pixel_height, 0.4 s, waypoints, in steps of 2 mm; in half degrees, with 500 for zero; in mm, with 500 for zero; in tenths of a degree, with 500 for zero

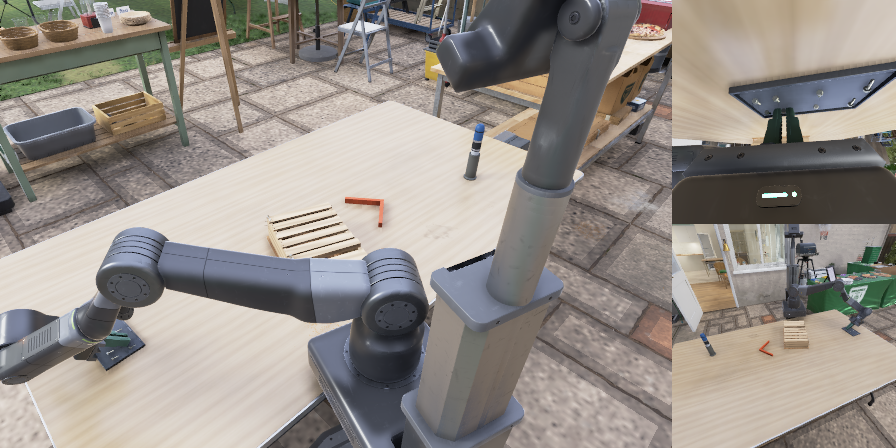R -506 867 683, 53 71 46, -66 0 76, 6. Base. Camera 1645, 0 61 79, 100 0 0

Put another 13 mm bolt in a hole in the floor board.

R151308426477480522494 B500500500
